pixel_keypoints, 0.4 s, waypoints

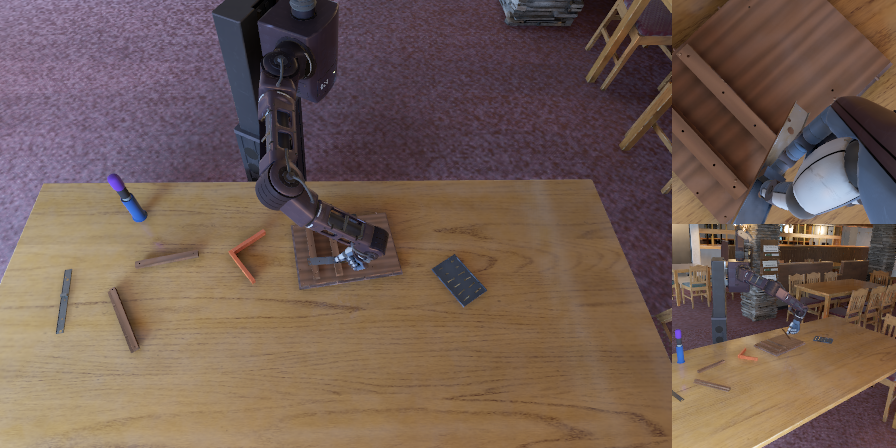R 12 99 1173, -76 34 55, 60 8 79, 0, tips 13 30 104, 13 48 105, 5 36 60, -8 34 53, -18 33 48. Base. Camera 1180, 2 -52 -85

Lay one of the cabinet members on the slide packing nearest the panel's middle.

R529511521499543524502539524t501502500i501497499m500500500r500500500l500500501
